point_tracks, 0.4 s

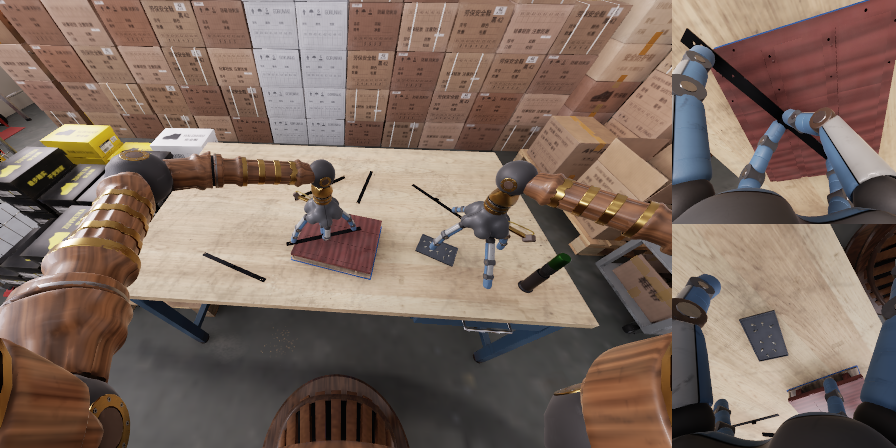R 430 71 796, 0 64 77, -100 0 0, 195, tips 0 -110 179, 146 0 158, 0 109 179, -146 0 158. L -44 35 921, -1 64 77, -25 -75 62, 2, tips 0 11 179, 116 0 177, 0 -11 179, -115 0 177. Base. Head 0 50. Camera 828, 0 -64 -77
0: (483.4, 221.1, 0.704)
1: (499.2, 244.7, 0.796)
2: (433.4, 244.8, 0.796)
3: (0.000, -0.110, 0.179)
4: (0.146, 0.000, 0.158)
5: (0.000, 0.109, 0.179)
6: (-0.146, 0.000, 0.158)
10: (322.2, 210.9, 0.829)
11: (322.6, 230.1, 0.928)
12: (324.0, 234.6, 0.914)
13: (0.000, 0.011, 0.179)
14: (0.116, 0.000, 0.177)
15: (0.000, -0.011, 0.179)
16: (-0.115, 0.000, 0.177)
base: (0.000, 0.000, 0.000)
head: (0.001, 0.874)

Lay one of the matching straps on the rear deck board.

0: (483.3, 221.1, 0.704)
1: (499.2, 244.7, 0.796)
2: (433.3, 244.8, 0.796)
4: (0.145, 0.000, 0.158)
6: (-0.145, 0.000, 0.158)
10: (336.7, 215.0, 0.824)
11: (336.8, 234.1, 0.922)
12: (336.0, 238.3, 0.910)
13: (0.000, 0.001, 0.173)
15: (0.000, 0.003, 0.170)
16: (-0.116, 0.000, 0.177)
head: (-0.002, 0.875)
